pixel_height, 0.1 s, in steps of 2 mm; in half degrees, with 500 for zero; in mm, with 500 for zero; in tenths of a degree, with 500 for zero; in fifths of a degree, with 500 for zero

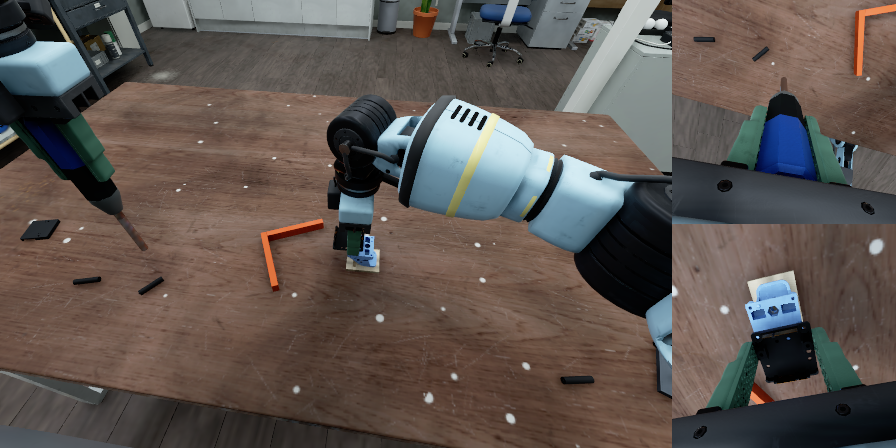R 33 413 344, 0 100 1, -10 1 -99, 51. L -284 209 273, 0 100 0, 100 0 -7, 33. Base. Head 8 48. Camera 1255, 0 74 67, 100 0 0

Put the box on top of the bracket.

R357234420500500500490 L081166523500500500467 B500500500
